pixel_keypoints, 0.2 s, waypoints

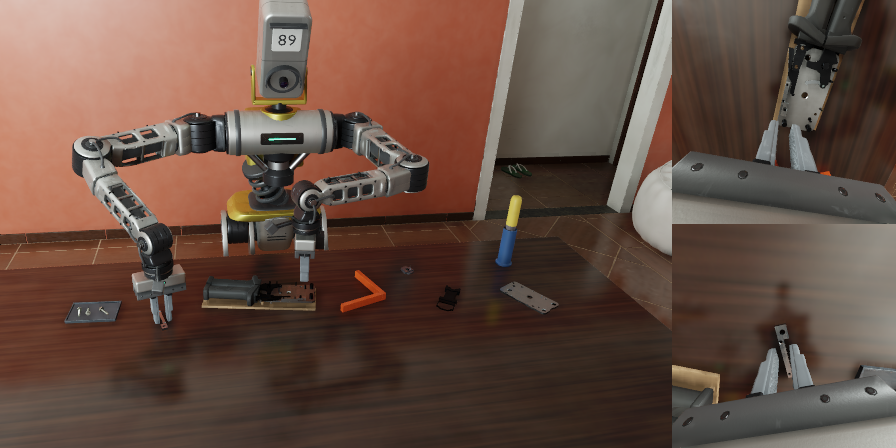R -414 221 1352, -5 90 44, -87 17 -46, 17. L -78 123 1398, -5 90 43, -2 -43 90, 17. Base. Camera 823, 5 -90 -44

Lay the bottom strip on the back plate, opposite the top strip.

R323573501335634501319640501 L469502495468561496468572496 B500500500
